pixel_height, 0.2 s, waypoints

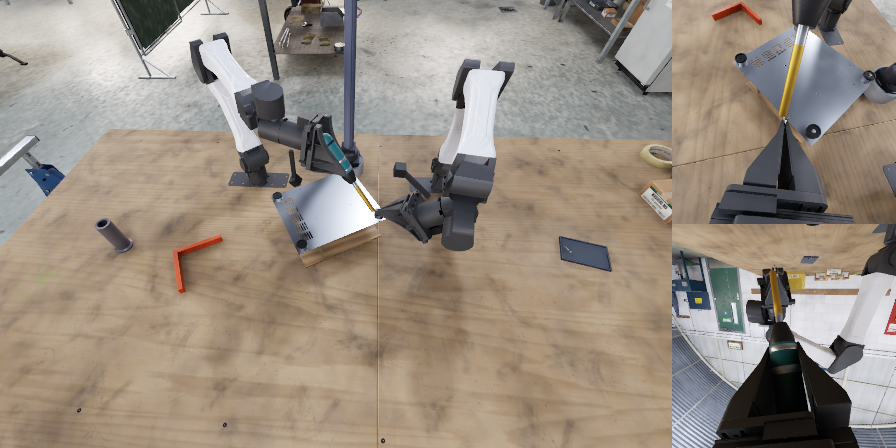R -1 462 525, 94 15 -32, 29 22 93, 33. L 86 557 478, -71 66 24, 41 11 90, 2. Camera 719, -3 78 62, 100 4 0

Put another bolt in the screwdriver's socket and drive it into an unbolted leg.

R342167258505508496490 L380210165498500494498
